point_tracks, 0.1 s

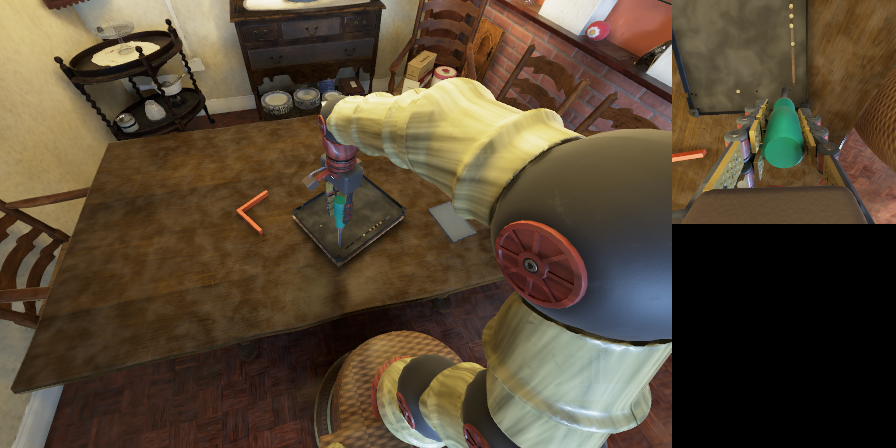R 12 -32 719, 1 56 83, 63 64 -44, 34. Base. Camera 1536, 0 -57 -82
0: (340.1, 179.6, 0.620)
1: (333.4, 204.9, 0.730)
2: (346.2, 217.4, 0.707)
base: (0.000, 0.000, 0.000)

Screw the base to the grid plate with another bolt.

0: (339.9, 180.5, 0.623)
1: (337.2, 209.4, 0.726)
2: (341.9, 214.0, 0.718)
